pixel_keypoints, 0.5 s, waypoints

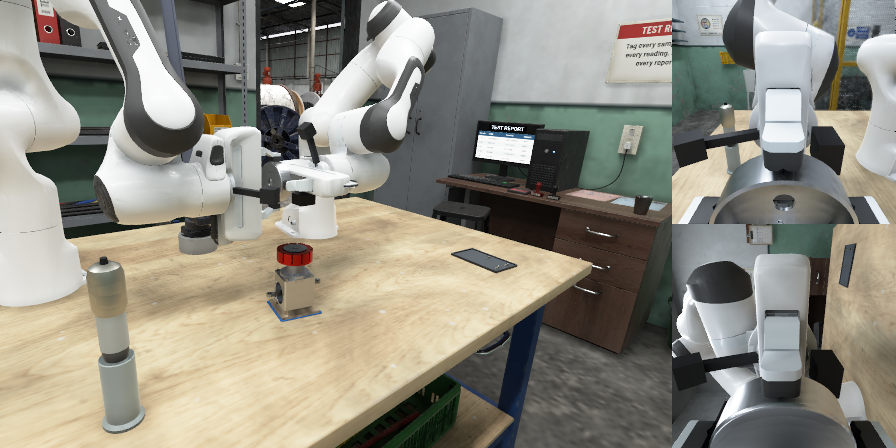R -117 -78 738, 75 -15 64, -5 96 28, 80. L -111 -81 744, -75 15 -64, -66 -25 71, 74. Camera 389, 5 -96 -28

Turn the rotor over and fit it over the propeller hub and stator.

R376446500437403503437469497 L489428500429430495453440505
